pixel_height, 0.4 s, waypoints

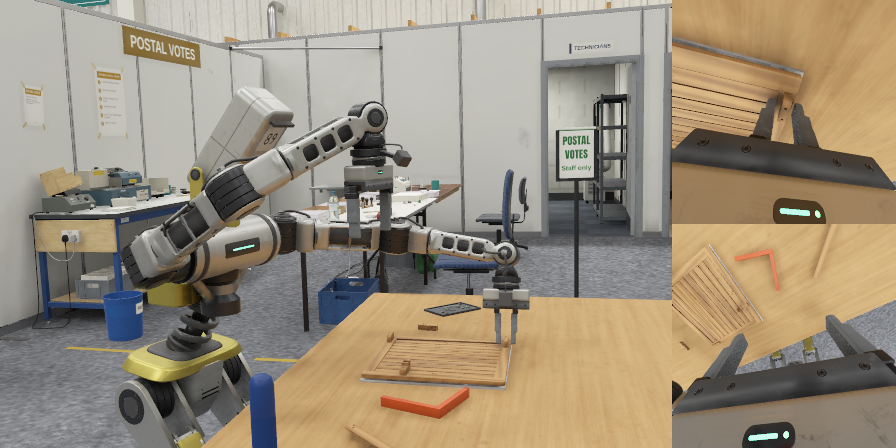R 60 167 1346, 0 100 0, -53 0 -85, 110. L 397 496 1684, -8 97 -24, 96 1 -27, 24. Base. Camera 529, 0 12 99, 100 4 0

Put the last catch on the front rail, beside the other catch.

L505336039500500500499 B500500500
